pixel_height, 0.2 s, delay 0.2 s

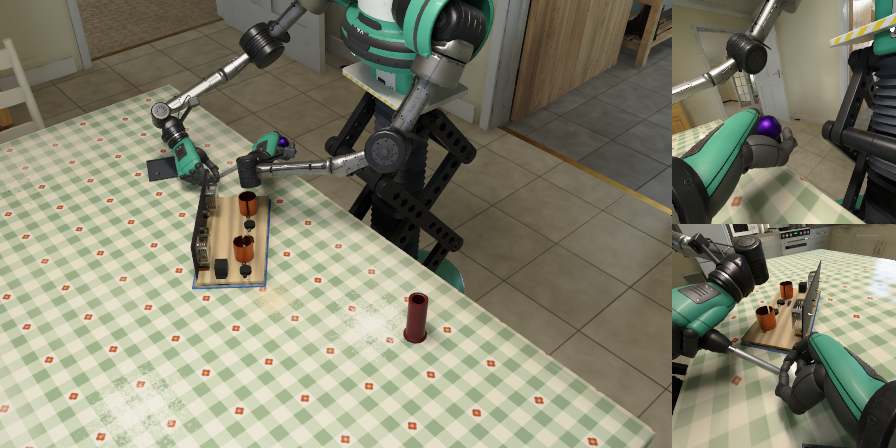R -309 1044 1456, 67 74 4, 6 0 -100, 0, tips 18 39 106, 19 51 108, 6 45 63, -10 43 56, -22 41 51. L -127 998 1501, 45 72 53, 19 50 -84, 0, tips 35 -64 103, 20 -37 69, 6 -36 69, -9 -32 66, -21 -30 63. Base. Camera 1069, 0 63 77, 100 1 0

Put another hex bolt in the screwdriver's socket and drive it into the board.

R219179026500500500501t503515491i503486490m500500501r499500500l500500500 L289154073500501499500t499499499i501492487m500493488r499491489l500491486
